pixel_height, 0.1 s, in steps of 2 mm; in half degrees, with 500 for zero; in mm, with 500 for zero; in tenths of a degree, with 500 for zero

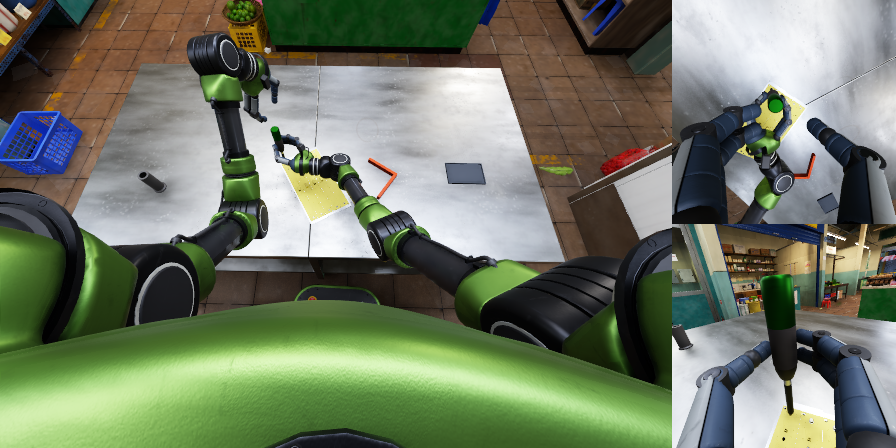R -198 683 569, -73 0 68, 68 0 73, 23, tips 0 -20 145, 12 20 146, -12 20 146. L -205 530 577, -1 99 17, 54 -14 83, 50, tips 0 34 145, 12 -33 146, -12 -32 146. Base. Camera 1576, 0 93 36, 100 0 0

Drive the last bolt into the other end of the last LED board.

R279143447500500500485t500522491i500483494m500484494 L266106523500500500501t500499500i500500499m500500500
